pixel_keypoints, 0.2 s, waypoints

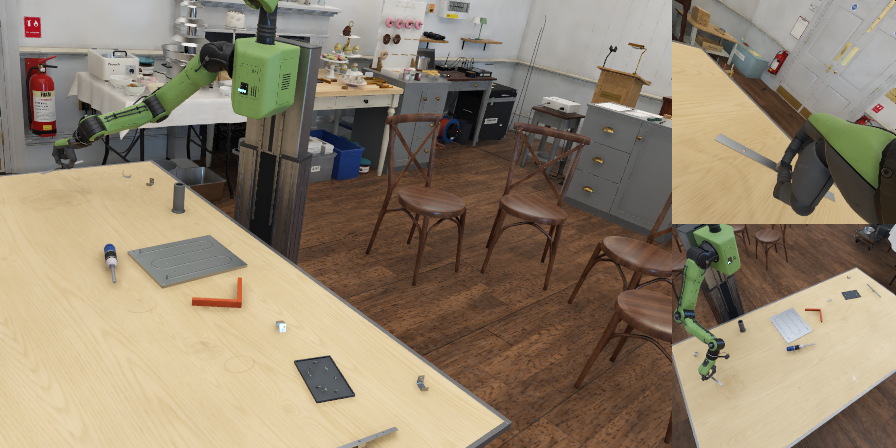R -969 -201 2113, -29 85 44, -83 -45 32, 0, tips 17 35 106, 19 54 108, 7 45 63, -10 43 56. Base. Camera 1657, 15 -90 -40

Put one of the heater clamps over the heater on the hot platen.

R231368500231417499225411501t500507497i501493496m500500500r500500500 B500500500
